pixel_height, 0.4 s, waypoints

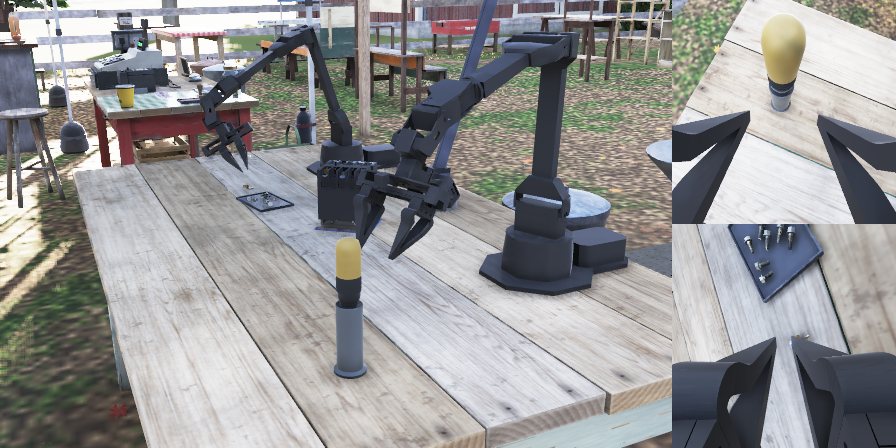R -268 461 1915, 48 84 -24, -88 47 -10, 14. L 54 351 954, -39 85 -35, -68 -1 73, 61. Camera 525, -1 31 95, 100 2 0

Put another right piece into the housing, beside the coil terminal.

R240169058559544501497 L378246173501500500499
